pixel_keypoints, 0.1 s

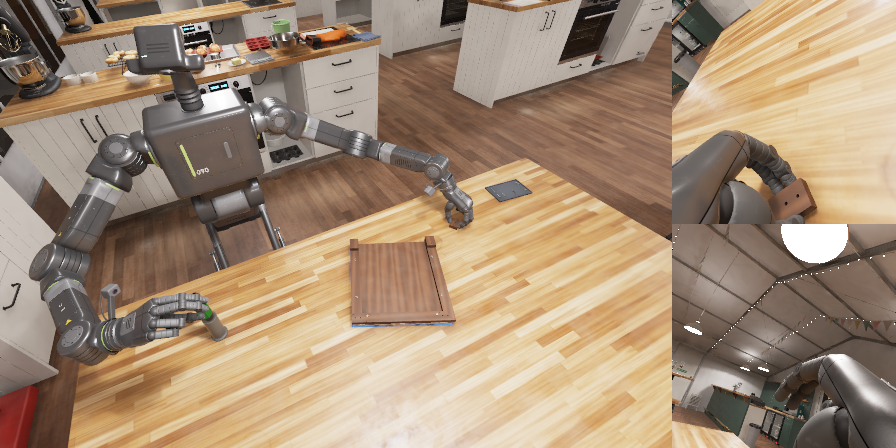R -275 175 650, 90 6 44, 39 -56 -73, 48, tips 15 15 124, 24 78 125, 6 79 125, -10 40 65, -22 39 59. L 433 -6 1169, 7 72 69, -82 -35 45, 24, tips 15 -27 124, 24 -66 126, 6 -66 125, -10 -41 57, -21 -41 52. Base. Camera 850, -7 -72 -69

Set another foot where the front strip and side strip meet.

R294633500362637503365617496t500501500i499500500m500500500r500500500l500500499 L625449487615487485623491491t501485495i499508498m500508498r499499499l500499499 B500500500
